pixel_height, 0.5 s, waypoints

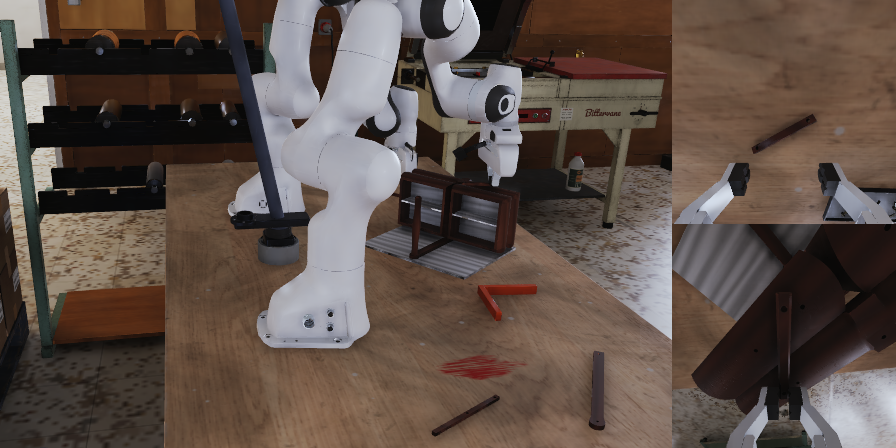R 411 492 1703, 1 100 0, -9 0 100, 8. L 214 615 2110, 0 100 0, -25 0 97, 60. Camera 674, 1 34 94, 100 -3 0

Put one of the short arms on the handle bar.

R491178179501499499492 L398178059
